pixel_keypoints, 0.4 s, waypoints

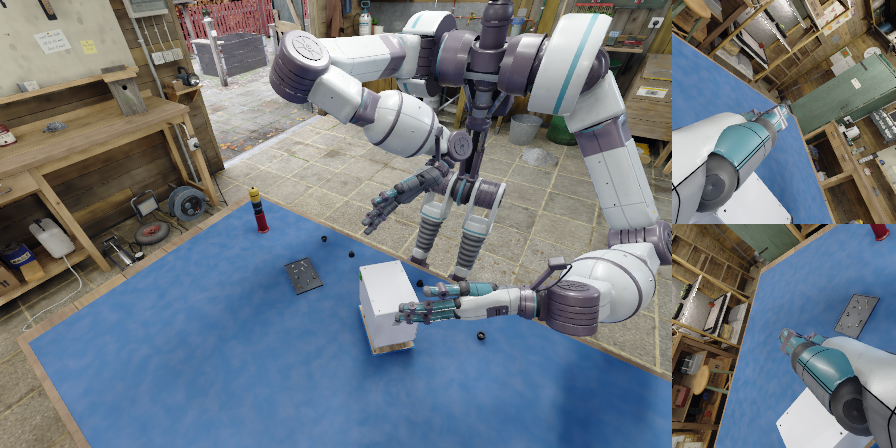R 182 -5 770, -11 82 -56, -80 26 54, 35, tips 72 128 92, 38 177 119, 7 190 126. L 225 108 704, -52 -43 74, 80 -55 24, 35, tips 72 -128 91, 38 -177 120, 6 -190 126. Base. Camera 843, -5 -77 -64

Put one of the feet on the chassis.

R571441500582492503563499497i500500500m500500500 L644619500607558501588582499t510592555i487536529m501628498 B500500500
